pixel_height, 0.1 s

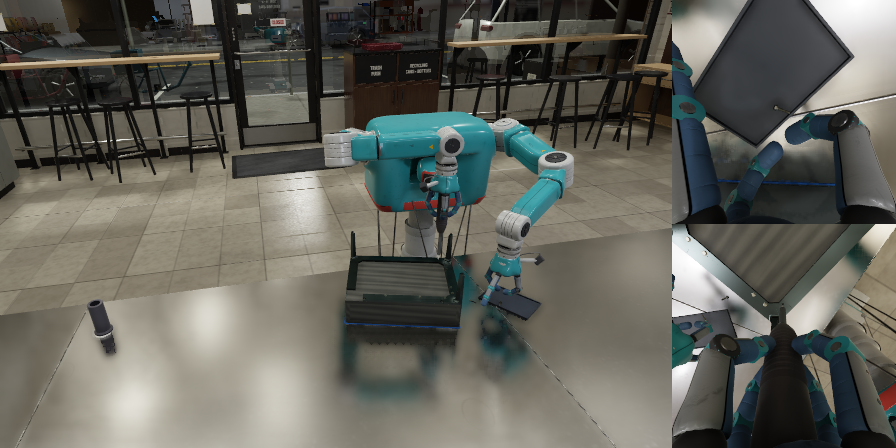R 293 549 1149, 0 100 2, 14 -2 99, 25, tips 0 -19 122, 18 0 122, 0 19 122, -19 0 122. L 451 744 1025, 0 100 0, 68 0 -74, 8, tips 0 11 111, 94 0 110, 0 -11 111, -96 0 108. Base. Camera 793, -1 45 89, 100 3 0

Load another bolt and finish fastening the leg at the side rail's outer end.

R441212245500500500485t500526483i467496475m498466475r535496474 L500291049500500500499t500500500i503500497m500499500r500500500 B500500500
